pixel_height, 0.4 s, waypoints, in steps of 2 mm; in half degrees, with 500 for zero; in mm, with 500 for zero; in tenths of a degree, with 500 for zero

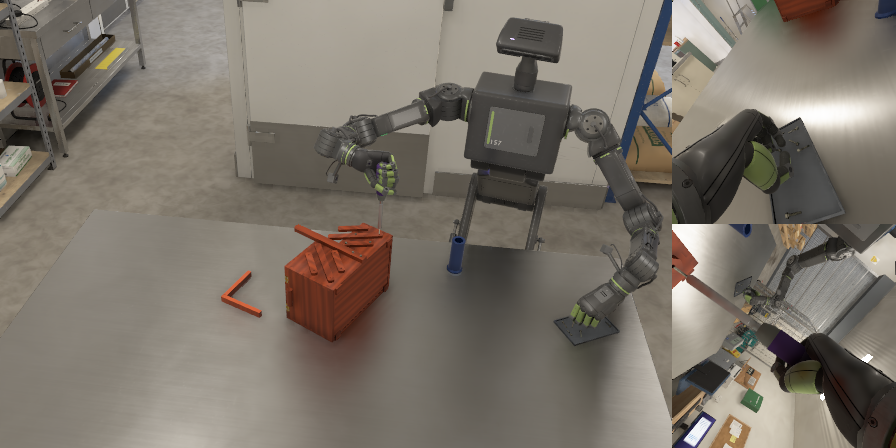R 153 949 1410, 34 13 -93, 93 10 35, 0, tips 35 64 103, 20 37 69, 6 36 69, -9 32 64, -21 38 55. L 691 1307 1312, -4 99 10, 92 0 40, 0, tips 17 -36 107, 19 -58 107, 6 -44 74, -10 -40 66, -21 -39 60. Base. Camera 2090, 1 60 80, 100 -1 0

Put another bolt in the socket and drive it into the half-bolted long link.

R391190569501500500500t499504498i501508488m499508490r498510488l501500500 L582321391500500500499t500500500i500500500m500500500r500500500l500500500 B500500500
